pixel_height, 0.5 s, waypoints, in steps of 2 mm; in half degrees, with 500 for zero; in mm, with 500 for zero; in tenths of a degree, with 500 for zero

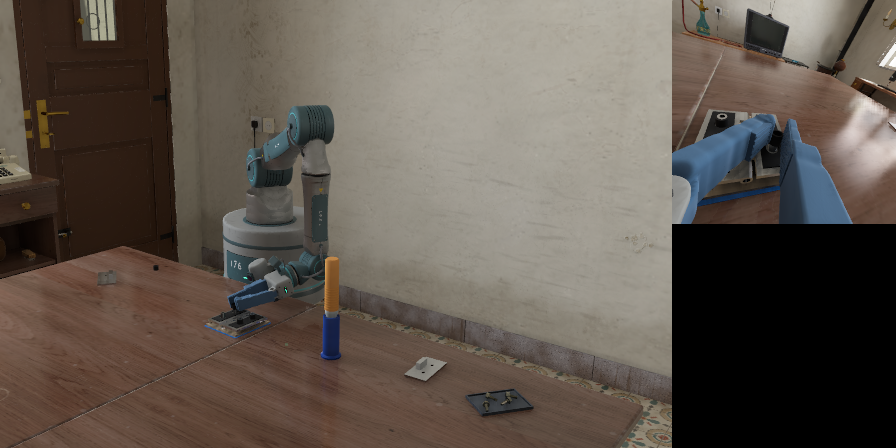R -255 698 1757, -85 26 -47, -49 -2 87, 13. Base. Camera 1505, 0 27 96, 100 -1 0

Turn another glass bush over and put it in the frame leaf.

R235300404489500520493 B500500500
